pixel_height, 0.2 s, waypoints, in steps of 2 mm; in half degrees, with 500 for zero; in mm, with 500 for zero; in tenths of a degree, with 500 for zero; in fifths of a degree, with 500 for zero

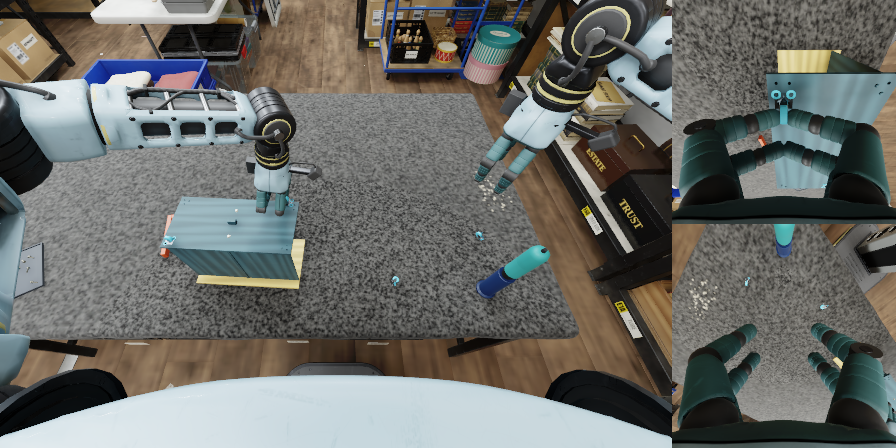R 290 350 329, 0 100 0, -71 0 -71, 56, tips 18 -36 131, 19 36 131, -19 36 131, -19 -36 131. L -135 484 359, -15 99 0, -7 -1 -100, 3, tips 18 9 109, 19 -10 109, -19 -6 108, -19 6 108. Base. Head 0 58. Camera 1449, 0 85 53, 100 0 0

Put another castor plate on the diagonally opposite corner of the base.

R500169549500500500501t500500500i500500500m500500500r500500500 L276202480500500500497t500496498i500506497m500503498r500497498 B500500500
